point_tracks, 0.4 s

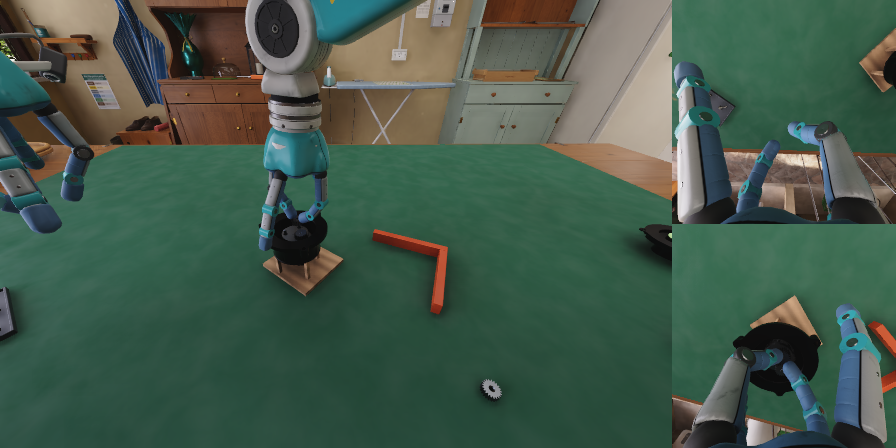R -56 -14 358, -7 81 58, 90 30 -32, 5, tips 0 -11 122, 75 0 122, 0 8 120, -75 0 122. L -288 -28 237, 0 82 57, 67 -43 61, 17, tips 0 15 123, 95 0 110, 0 -15 123, -96 0 108. Base. Head -3 35. Camera 293, 0 -82 -58
0: (295.1, 130.6, 0.289)
1: (290.5, 211.3, 0.362)
2: (304.9, 216.1, 0.354)
3: (0.000, -0.011, 0.122)
4: (0.075, 0.000, 0.122)
5: (0.000, 0.008, 0.120)
6: (-0.075, 0.000, 0.122)
10: (-72.6, 44.0, 0.169)
11: (70.7, 188.6, 0.249)
12: (17.5, 202.0, 0.226)
13: (0.000, 0.015, 0.123)
14: (0.095, 0.000, 0.110)
15: (0.000, -0.015, 0.123)
16: (-0.096, 0.000, 0.108)
base: (0.000, 0.000, 0.000)
head: (-0.058, 0.612)

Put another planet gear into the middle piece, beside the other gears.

0: (295.7, 135.6, 0.293)
1: (292.5, 214.9, 0.365)
2: (303.8, 218.8, 0.359)
3: (0.000, -0.001, 0.116)
5: (0.000, -0.005, 0.112)
10: (-73.2, 43.9, 0.169)
11: (70.5, 188.6, 0.249)
12: (17.3, 202.0, 0.226)
13: (0.000, 0.016, 0.124)
14: (0.096, 0.000, 0.108)
head: (-0.057, 0.612)
